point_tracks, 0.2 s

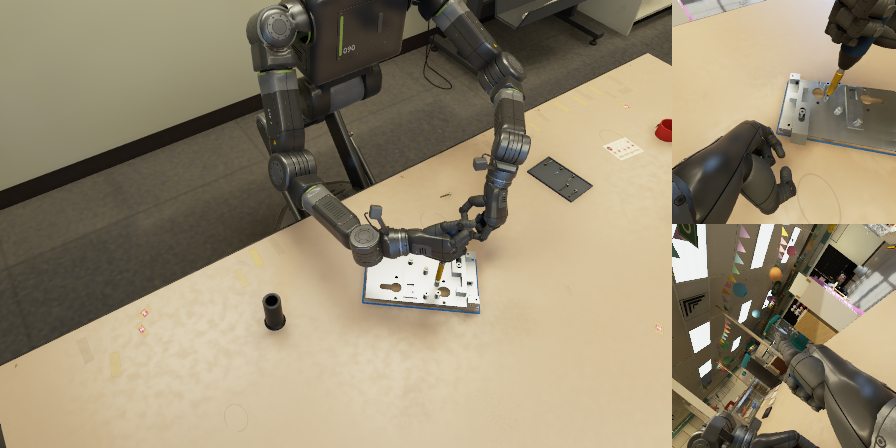R 277 -12 1109, 80 -53 28, 57 53 -63, 0, tips 67 94 79, 22 41 79, 5 36 74, -11 31 70, -28 41 75. L 314 7 1304, -54 43 72, -38 -89 24, 5, tips 18 -32 106, 18 -62 108, 6 -44 74, -10 -41 66, -22 -39 60. Base. Camera 1057, 0 -64 -77
0: (425.0, 249.0, 1.076)
1: (465.1, 214.9, 1.116)
2: (472.1, 220.0, 1.103)
3: (0.067, 0.094, 0.079)
4: (0.022, 0.041, 0.079)
5: (0.005, 0.036, 0.074)
6: (-0.011, 0.031, 0.070)
7: (-0.028, 0.041, 0.075)
10: (501.6, 203.4, 1.217)
11: (461.6, 221.1, 1.307)
12: (466.1, 230.4, 1.300)
13: (0.018, -0.032, 0.106)
14: (0.018, -0.062, 0.108)
15: (0.006, -0.044, 0.074)
16: (-0.010, -0.041, 0.066)
17: (-0.022, -0.039, 0.060)
base: (0.000, 0.000, 0.000)

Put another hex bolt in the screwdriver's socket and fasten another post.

0: (424.7, 249.2, 1.075)
1: (464.9, 215.1, 1.115)
2: (471.9, 220.2, 1.102)
3: (0.064, 0.096, 0.080)
4: (0.022, 0.040, 0.074)
5: (0.005, 0.037, 0.069)
6: (-0.011, 0.032, 0.065)
7: (-0.028, 0.041, 0.073)
10: (501.7, 203.4, 1.217)
11: (461.6, 220.9, 1.307)
12: (466.3, 230.5, 1.300)
14: (0.019, -0.061, 0.108)
16: (-0.010, -0.041, 0.065)
